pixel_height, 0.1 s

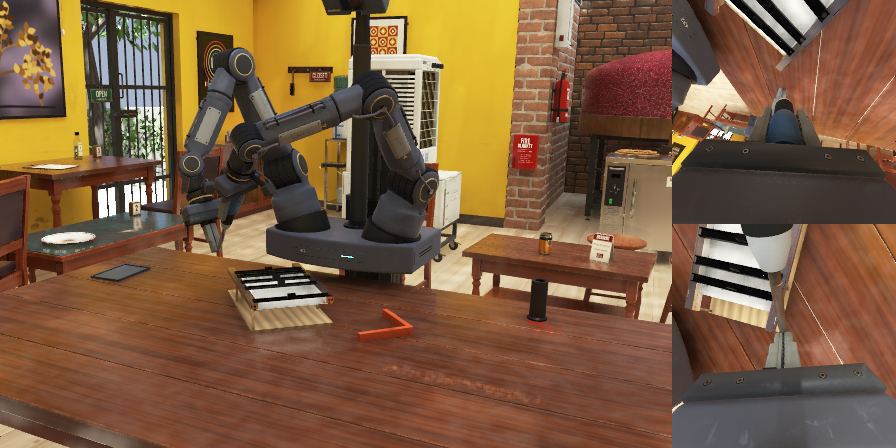R -310 410 1663, 32 91 -25, -78 10 -62, 2. L -260 299 1582, -29 82 50, -62 24 -75, 34. Base. Camera 535, 0 20 98, 100 -2 0

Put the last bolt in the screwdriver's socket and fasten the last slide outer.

R215246125500500500498 L228211236500500500490 B500500500
